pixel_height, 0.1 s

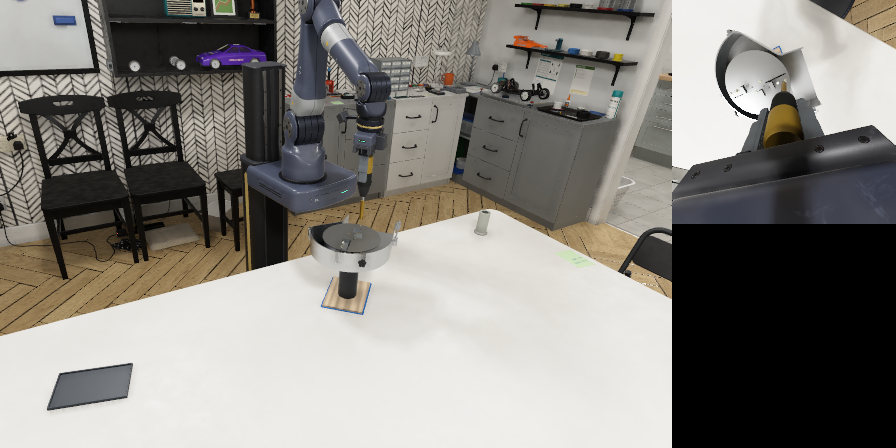R 99 429 1106, -1 100 0, 34 0 94, 36. Base. Camera 776, 2 46 89, 100 -5 0

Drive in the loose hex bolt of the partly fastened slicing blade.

R365172357500500500464 B500500500
